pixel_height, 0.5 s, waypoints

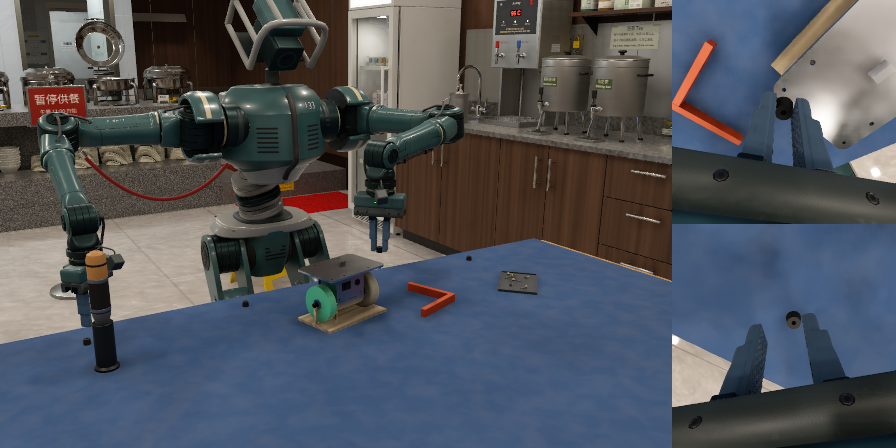R -510 530 1252, 1 100 0, -23 1 -97, 31. L 97 426 1408, 0 100 0, -96 0 27, 15. Base. Camera 590, 0 26 97, 100 1 0

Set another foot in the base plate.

R085322048499504501500 L379245164500500500497 B500500500
